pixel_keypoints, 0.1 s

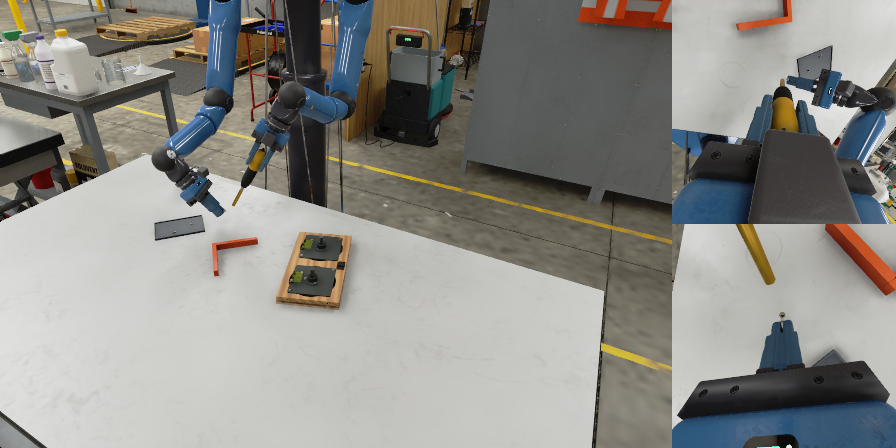R -370 -40 1411, 61 68 40, -20 62 -76, 2. L -233 -176 1296, -51 77 39, -86 -47 -21, 31. Base. Camera 791, 1 -83 -55

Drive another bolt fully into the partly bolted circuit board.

R358441508388478501387481506 L436361505415410507421415502 B500500500
